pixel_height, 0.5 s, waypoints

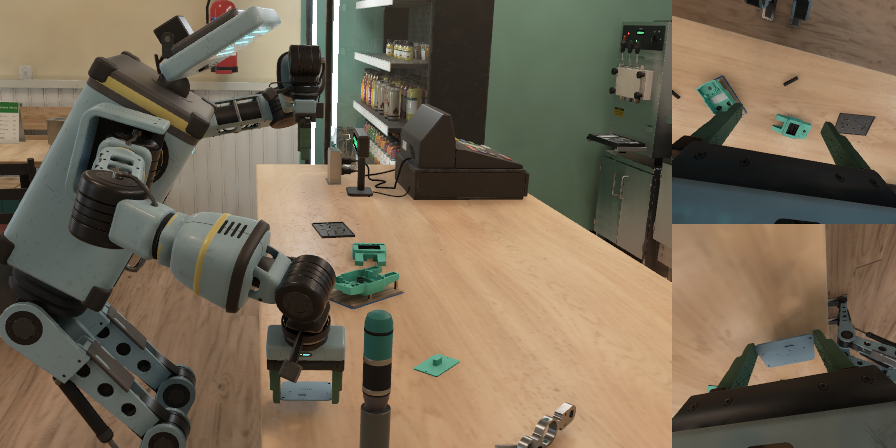R -34 543 1042, 0 94 35, -100 0 -2, 78. L -70 290 1767, 0 100 0, -11 0 99, 110. Base. Camera 578, 1 26 97, 100 -2 0

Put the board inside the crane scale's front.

R314357064496471490493 L303149288
